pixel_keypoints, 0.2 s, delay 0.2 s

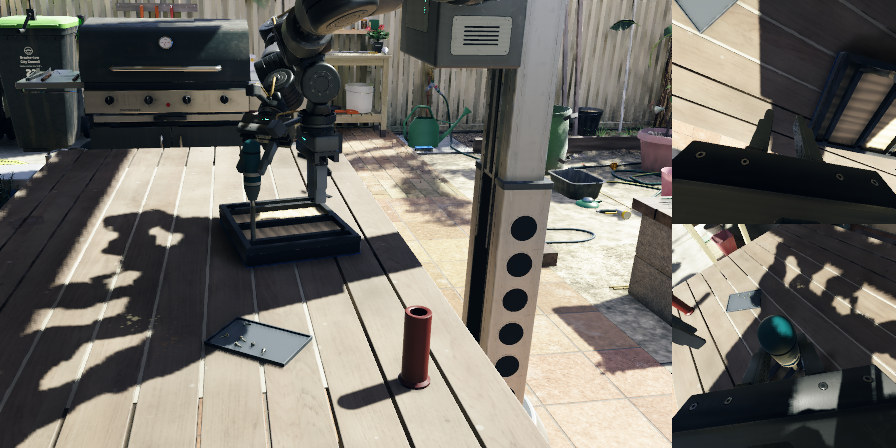R -171 -115 1314, -27 83 -48, -94 -13 30, 36. L -36 -56 1214, -1 94 34, -35 -32 88, 28. Base. Camera 543, 2 -94 -34

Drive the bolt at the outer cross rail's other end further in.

R435351501420418505411417497 L480359500 B500500500
